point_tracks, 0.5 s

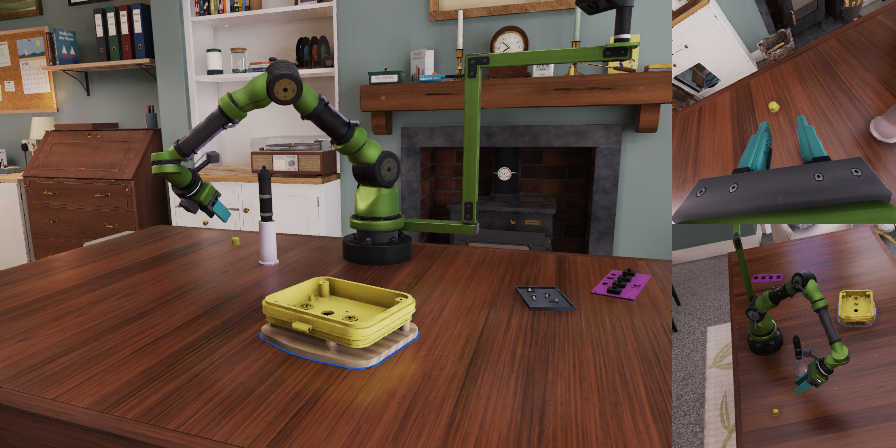R -294 -26 1338, 33 48 81, 83 26 -49, 36. Camera 343, -2 -98 -20
0: (190.6, 186.9, 1.240)
1: (209.1, 209.7, 1.352)
2: (225.4, 215.3, 1.324)

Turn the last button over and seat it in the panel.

0: (202.7, 205.6, 1.332)
1: (221.6, 220.8, 1.448)
2: (238.5, 222.5, 1.422)
